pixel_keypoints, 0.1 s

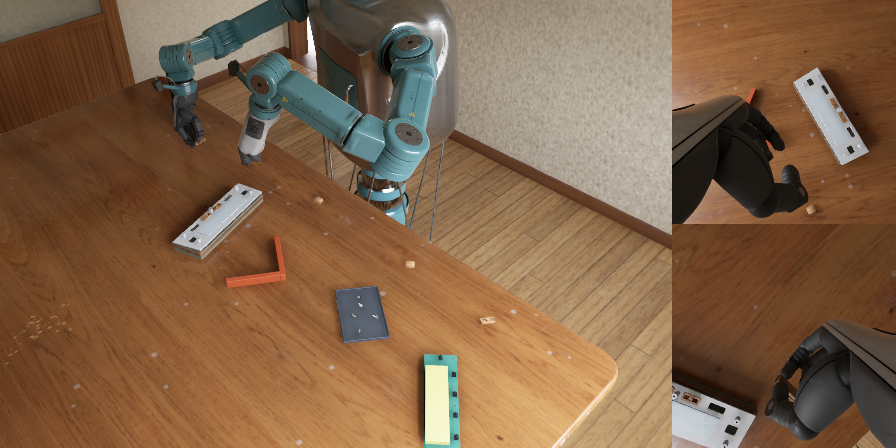R -351 -205 1682, 53 85 -3, -46 32 83, 1, tips 18 36 106, 18 58 108, 6 45 63. L -168 -173 1411, 4 7 100, 36 -93 5, 12, tips 18 -28 106, 17 -66 108, 6 -44 74. Base. Camera 1044, -1 -77 -64

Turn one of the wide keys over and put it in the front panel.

R342326501366379492366383488t501503498i501495497m500500500 L409386524416374519413396523t500500500i500500500m500500500
